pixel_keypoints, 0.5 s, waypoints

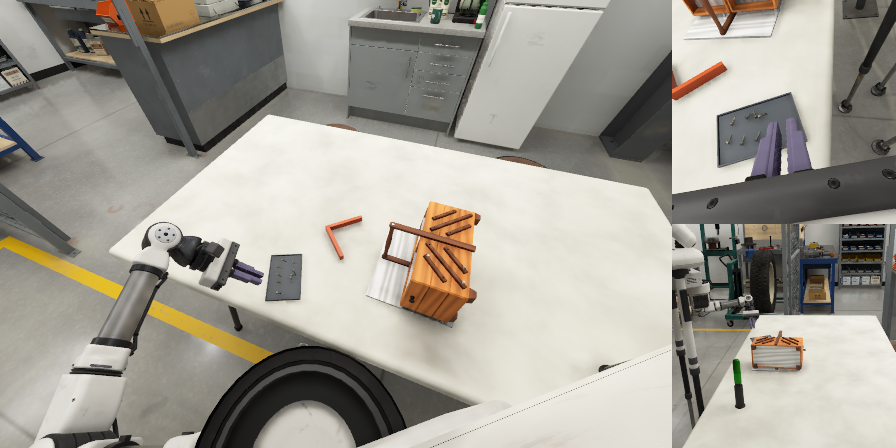R -200 137 646, 76 45 46, -5 75 -65, 8. Base. Head -16 49. Camera 664, 0 -65 -76

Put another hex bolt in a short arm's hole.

R376564557422580549418598543 B500500500 E500500
